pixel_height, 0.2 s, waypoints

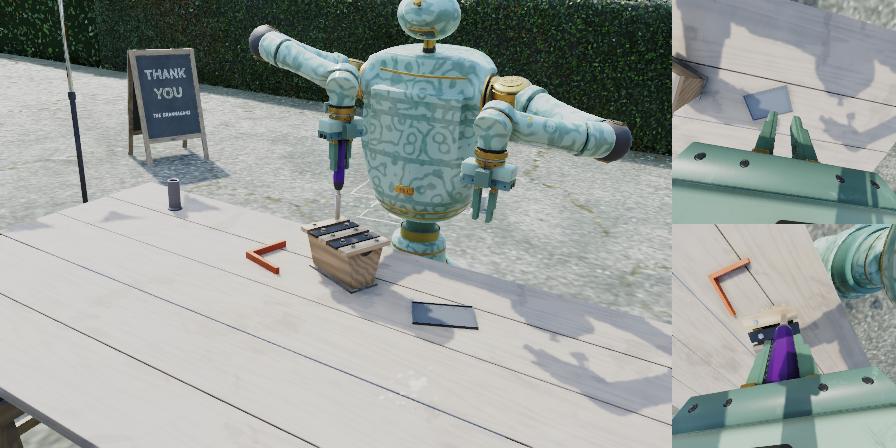R 27 419 1441, 0 100 0, 80 0 60, 28. L 347 454 1207, 1 100 0, 85 0 -53, 20. Base. Camera 692, 2 38 93, 100 -4 0

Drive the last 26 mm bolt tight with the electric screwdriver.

R338165270500500501472 L482214238500500500501 B500500500
